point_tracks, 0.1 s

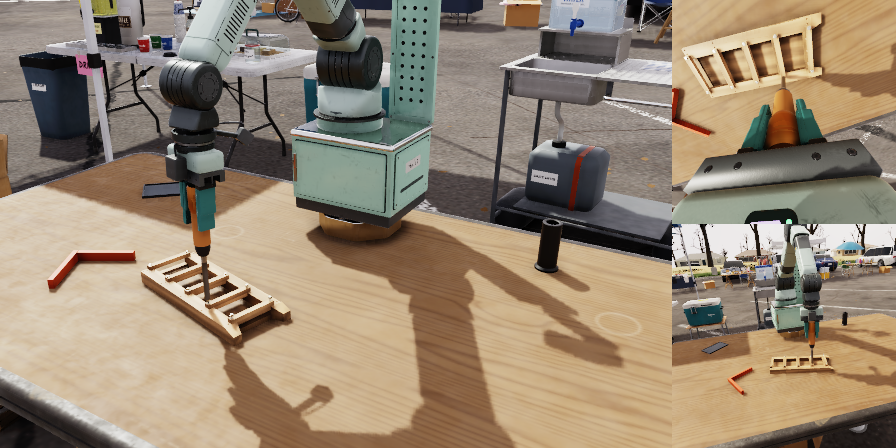R -229 -8 1066, -3 93 37, 69 28 -67, 34. Camera 616, 0 -92 -40
0: (193.9, 148.2, 1.021)
1: (189.3, 213.6, 1.084)
2: (206.8, 222.6, 1.048)

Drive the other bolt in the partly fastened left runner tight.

0: (193.9, 148.8, 1.022)
1: (194.7, 216.9, 1.073)
2: (201.2, 220.3, 1.059)
